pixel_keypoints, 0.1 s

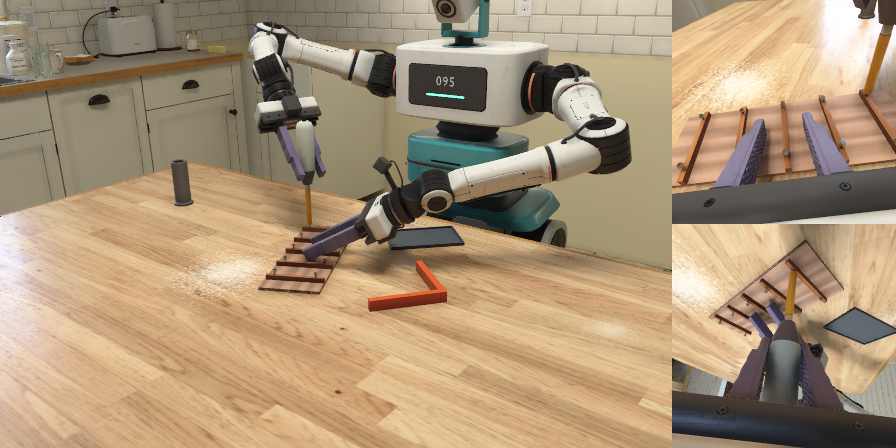R -52 -106 1344, 35 87 -35, 89 -19 42, 36. L -42 44 1281, -84 40 36, 22 -35 91, 48. Base. Camera 1275, -3 -94 -35

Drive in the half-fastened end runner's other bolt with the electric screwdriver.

R454351500469425506478422495 L531504503484532504474553504 B500500500
